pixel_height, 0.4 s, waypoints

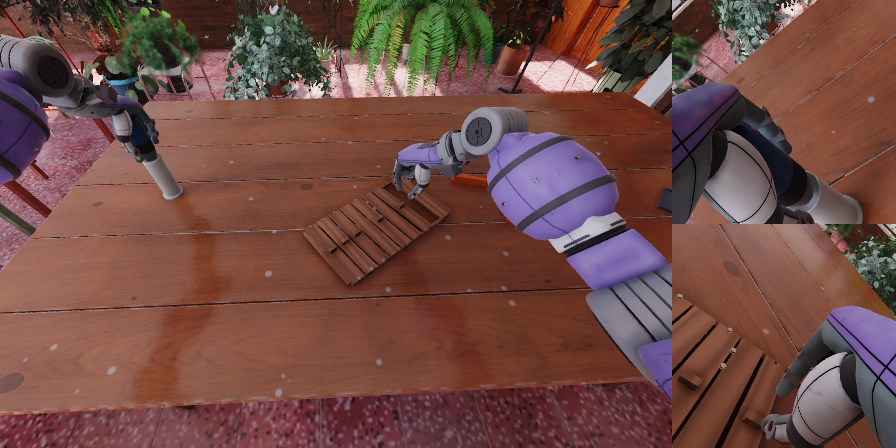R 158 408 442, -2 100 3, -63 -3 78, 9, tips 15 30 124, 15 64 125, 7 44 74, -10 40 66. L -416 335 500, -3 100 0, 4 0 -100, 52, tips 15 -13 124, 21 -80 126, 4 -80 125, -12 -81 122. Base. Head 13 50. Camera 475, 0 77 64, 100 0 0

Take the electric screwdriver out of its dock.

R405189066500500500499t500501500i500499500m500500500r500500500 L146150130500500500501t500500500i500500500m500500500r500500500 B500500500 E499500
